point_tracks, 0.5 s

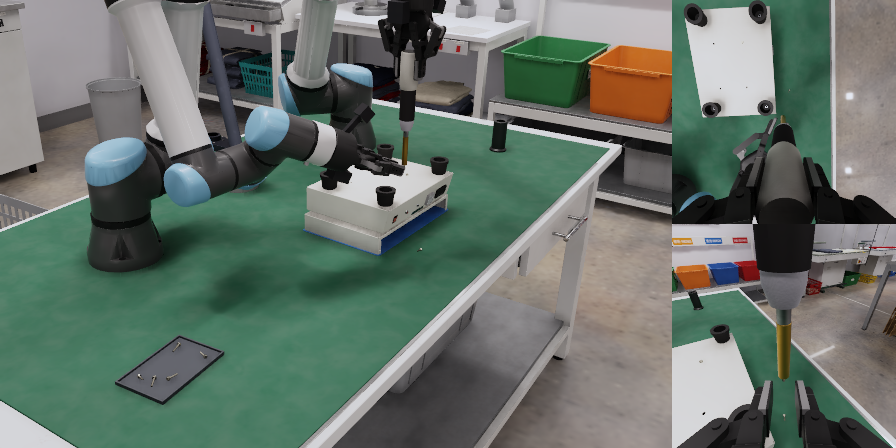R 103 -112 1414, 82 20 53, 43 39 -81, 20. L 135 -291 1344, 0 90 43, 77 27 -57, 34. Camera 704, 1 -90 -43
0: (337.5, 149.6, 1.350)
1: (383.5, 161.8, 1.431)
2: (393.7, 168.6, 1.398)
10: (411.7, -3.5, 1.293)
11: (421.0, 66.5, 1.329)
12: (396.3, 62.1, 1.360)

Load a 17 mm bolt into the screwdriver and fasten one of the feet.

0: (310.3, 151.5, 1.301)
1: (357.8, 171.0, 1.380)
2: (363.9, 178.5, 1.357)
10: (407.8, -7.7, 1.300)
11: (414.8, 61.7, 1.338)
12: (394.9, 58.1, 1.364)
